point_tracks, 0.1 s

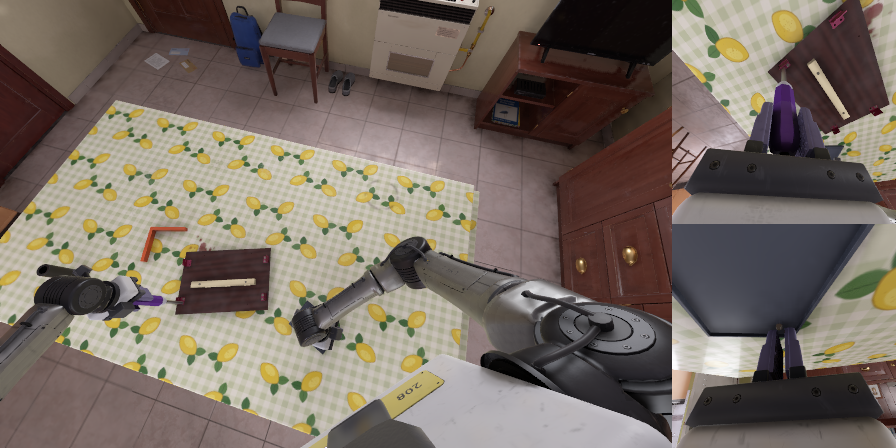R 0 348 775, 42 43 80, 27 -90 34, 7. L -524 201 639, -1 35 94, 74 -63 24, 29. Base. Camera 873, 0 -36 -93
0: (316.9, 327.7, 0.679)
1: (333.7, 335.3, 0.770)
2: (336.0, 326.4, 0.780)
10: (96.4, 295.6, 0.526)
11: (146.6, 292.1, 0.645)
12: (129.6, 305.0, 0.633)
base: (0.000, 0.000, 0.000)

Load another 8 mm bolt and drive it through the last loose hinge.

0: (316.8, 327.9, 0.680)
1: (333.6, 335.7, 0.771)
2: (336.0, 326.4, 0.781)
10: (98.2, 296.0, 0.529)
11: (142.8, 296.3, 0.644)
12: (135.8, 301.6, 0.639)
